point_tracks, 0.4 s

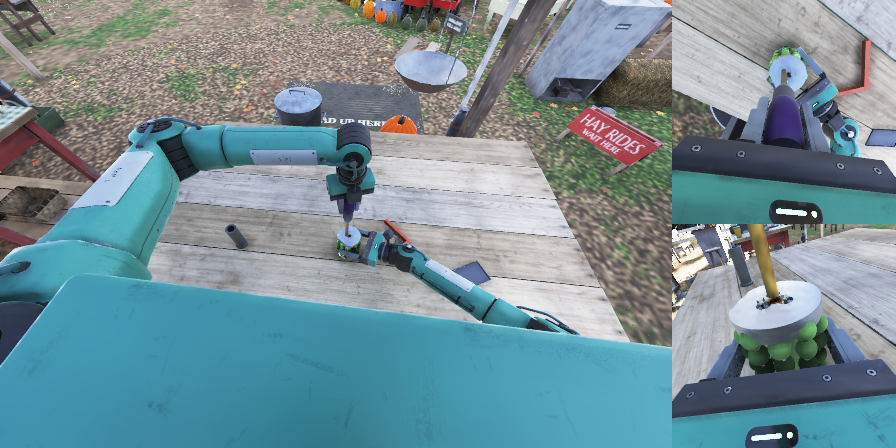R 41 63 803, -91 -23 35, 39 -78 49, 83. L 35 -47 629, 0 52 85, 97 -20 12, 34. Base. Camera 786, 0 -53 -85
0: (379.1, 249.6, 0.761)
1: (341.0, 252.6, 0.778)
2: (351.4, 229.1, 0.828)
10: (349.9, 176.4, 0.526)
11: (356.8, 204.5, 0.632)
12: (338.2, 208.2, 0.625)
base: (0.000, 0.000, 0.000)

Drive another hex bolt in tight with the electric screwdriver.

0: (378.7, 249.8, 0.761)
1: (341.2, 251.7, 0.780)
2: (350.5, 230.4, 0.825)
10: (351.2, 171.3, 0.514)
11: (356.4, 201.2, 0.619)
12: (340.9, 204.3, 0.614)
